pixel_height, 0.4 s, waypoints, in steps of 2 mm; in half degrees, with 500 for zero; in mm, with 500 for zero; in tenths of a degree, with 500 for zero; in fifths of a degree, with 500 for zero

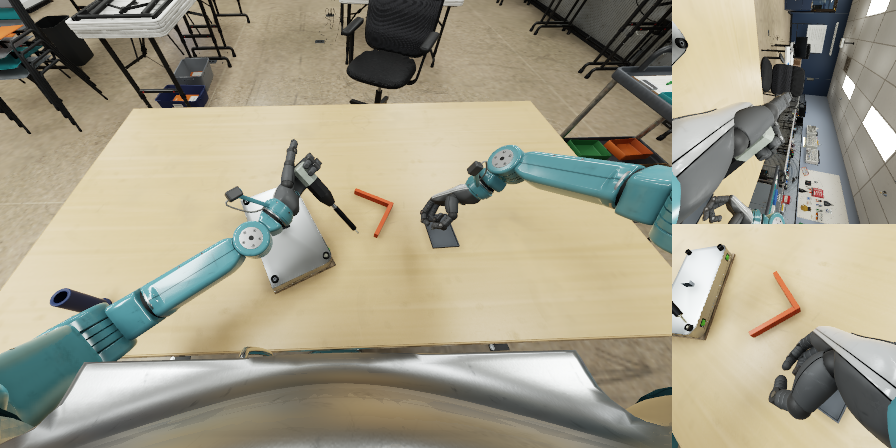R 246 529 319, -45 56 -70, -31 64 71, 4, tips 18 33 106, 18 61 108, 7 44 74. L -27 328 378, 74 -58 34, 2 -49 -87, 0, tips 67 -94 80, 21 -41 77, 5 -39 74. Base. Head -1 58. Camera 1368, 0 85 53, 100 0 0

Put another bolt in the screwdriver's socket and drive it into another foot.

R432221411551477490501t500500500i500500500m500500499 L279139526510529530500t498499500i500500493m501498494
